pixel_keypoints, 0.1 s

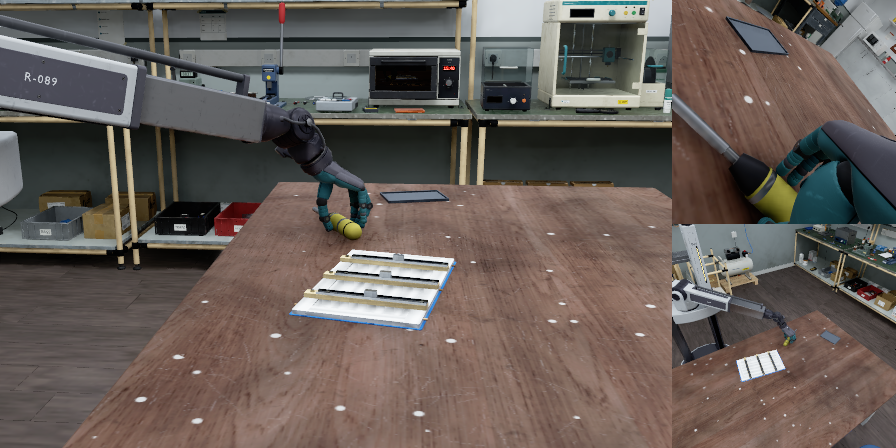R 13 -3 1499, 3 97 22, 88 -13 45, 43, tips 15 17 122, 21 75 123, 4 74 123, -13 76 119, -27 73 108. Base. Camera 1165, 0 -97 -26

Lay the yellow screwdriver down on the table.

R504409500491499499520493501t500498500i500505500m500506500r501505500l499508499 B500500500
